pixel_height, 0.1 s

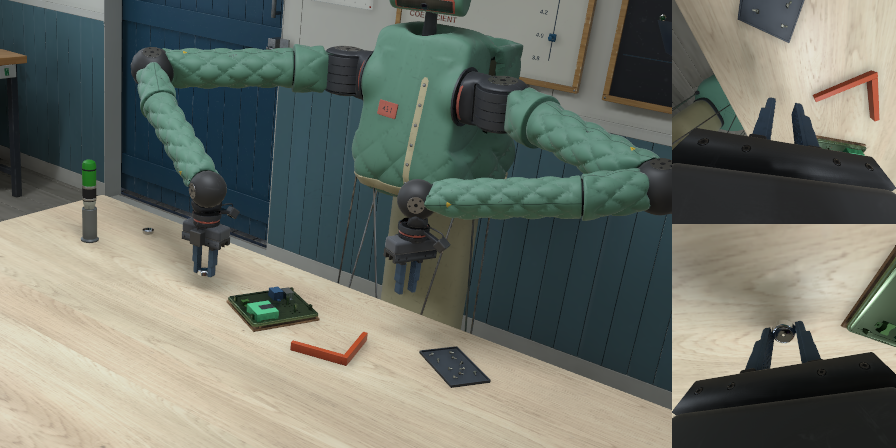R -245 849 1876, 0 100 0, 88 0 -47, 32. L 229 768 1694, 0 100 0, -87 0 -49, 24. Base. Camera 898, 3 35 94, 100 -9 0

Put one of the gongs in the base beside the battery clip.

R221272055500477500496 L405286130500500500500 B500500500
